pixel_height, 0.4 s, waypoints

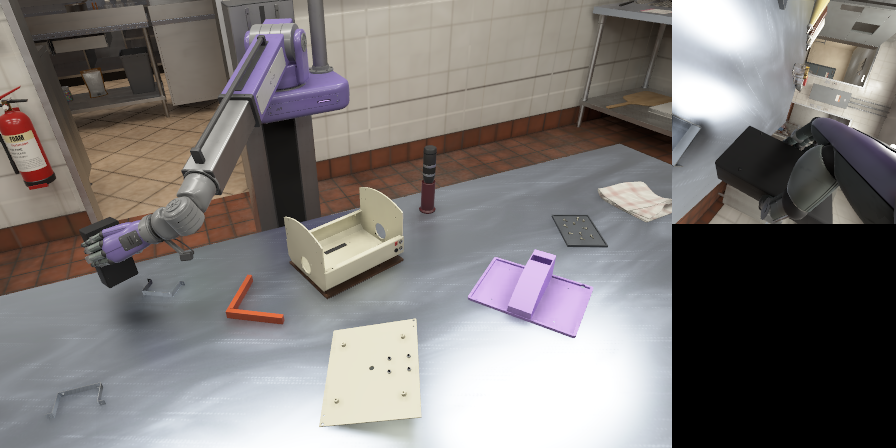R -560 595 868, -67 46 59, -66 -1 -75, 71, tips 16 7 122, 21 93 122, 4 92 123, -12 92 119, -28 95 102. Base. Camera 711, -3 53 84, 100 6 0

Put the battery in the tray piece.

R146237147480503483485t496527496i499487502m500493500r500496500l500500500
